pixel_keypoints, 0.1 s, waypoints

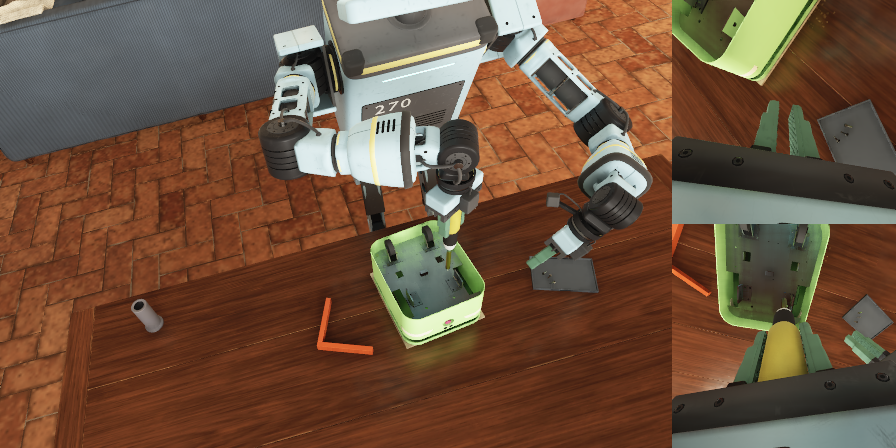R 232 0 1006, 13 63 77, 72 -59 36, 36. L 442 82 1111, -47 56 68, 67 -28 68, 14. Base. Camera 1862, -13 -63 -77

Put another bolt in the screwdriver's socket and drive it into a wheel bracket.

R616447513607516514620497510 L739508502707555503695553512 B500500500
